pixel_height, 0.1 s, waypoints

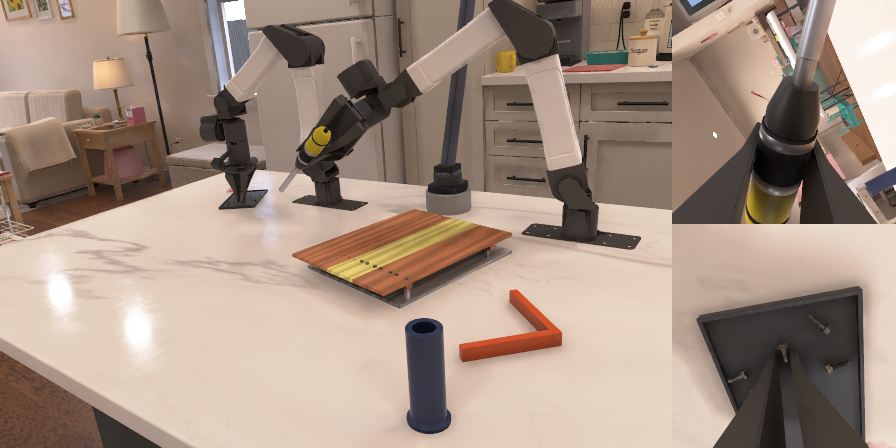R -288 394 1431, 0 100 0, -100 0 10, 10. L -75 218 1053, -65 17 -74, 56 76 -32, 31. Camera 411, -3 32 95, 100 10 0

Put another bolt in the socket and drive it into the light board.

R240198015500500500500 L306154193500501500495
